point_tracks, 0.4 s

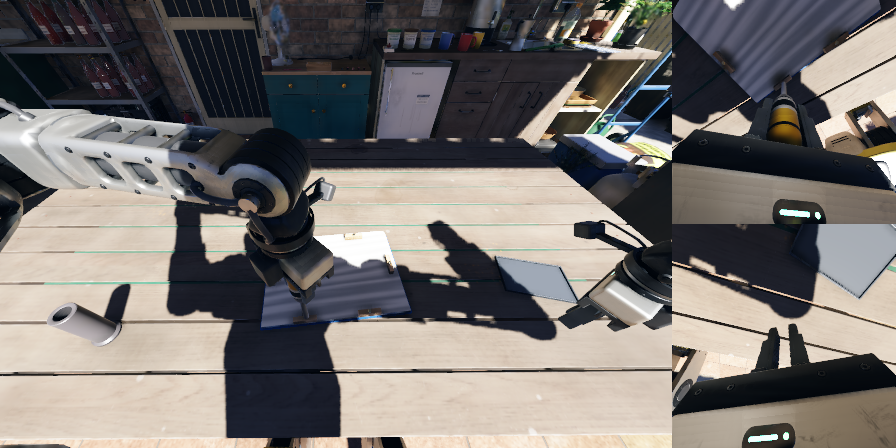R 403 157 379, 0 68 73, 87 -36 33, 14. L -58 97 351, 0 68 73, 72 51 -48, 32. Base. Head 1 47. Camera 477, 0 -68 -73
0: (644.9, 281.4, 0.291)
1: (567.6, 321.0, 0.374)
2: (578.3, 311.0, 0.385)
10: (285.5, 236.4, 0.263)
11: (309.1, 296.2, 0.338)
12: (287.9, 275.0, 0.363)
base: (0.000, 0.000, 0.000)
head: (0.016, 0.821)

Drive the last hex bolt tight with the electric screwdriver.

0: (644.4, 280.9, 0.291)
1: (567.3, 320.6, 0.374)
2: (578.0, 310.6, 0.385)
10: (285.8, 238.5, 0.266)
11: (305.5, 294.6, 0.345)
12: (289.3, 278.2, 0.363)
head: (0.016, 0.819)
